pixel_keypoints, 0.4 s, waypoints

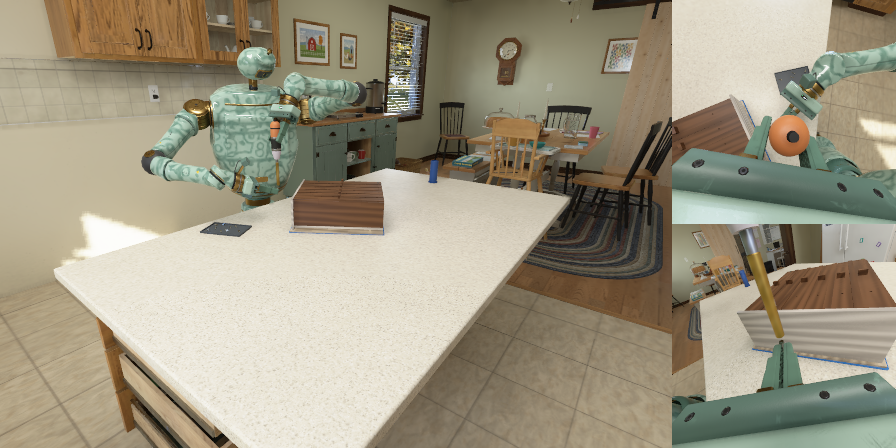R -228 -124 1399, 89 18 42, 35 33 -88, 2. L -216 -304 1335, -34 94 -6, -75 -23 62, 35. Base. Camera 1240, 0 -94 -35

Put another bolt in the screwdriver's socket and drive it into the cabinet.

R406437500438447503439450496 L450325500437370492441371508 B500500500
